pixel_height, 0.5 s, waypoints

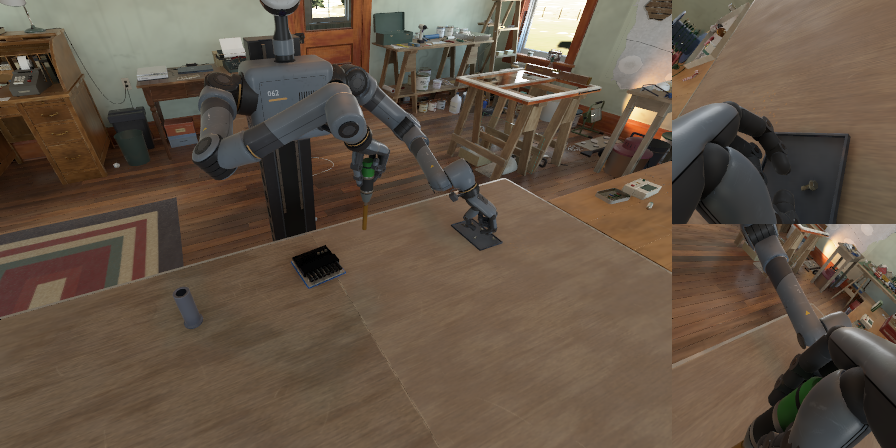R 76 426 769, -1 100 4, 72 -2 69, 25, tips 16 19 123, 25 59 125, 6 62 124, -14 43 56. L 470 698 874, -1 100 0, -91 -1 41, 5, tips 17 -31 107, 25 -61 109, 6 -44 75, -13 -40 67. Base. Camera 722, -1 60 80, 100 2 0

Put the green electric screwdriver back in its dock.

R367175300499498499485t502529492i500492497m500481490r500500500 L477230025500500500499t500500500i500500500m500500500r500500500 B500500500
